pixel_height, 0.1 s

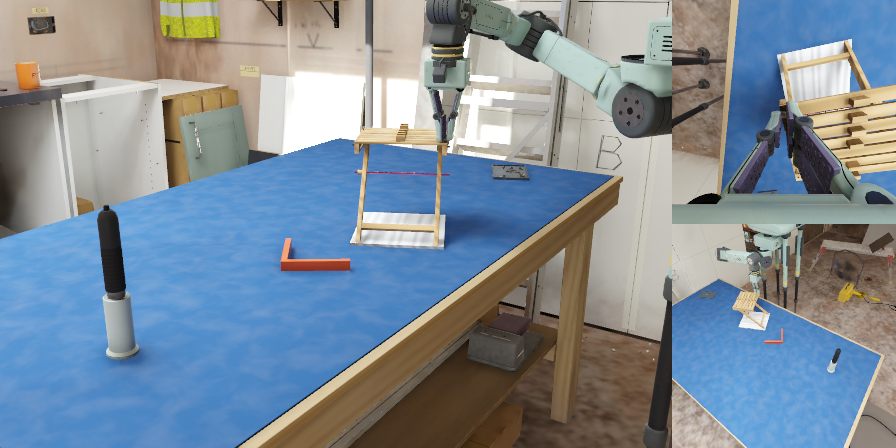R 221 303 1499, 2 100 2, -94 1 34, 5. Base. Camera 529, 0 32 95, 100 1 0

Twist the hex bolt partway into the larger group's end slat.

R446132225500544499495 B500500500
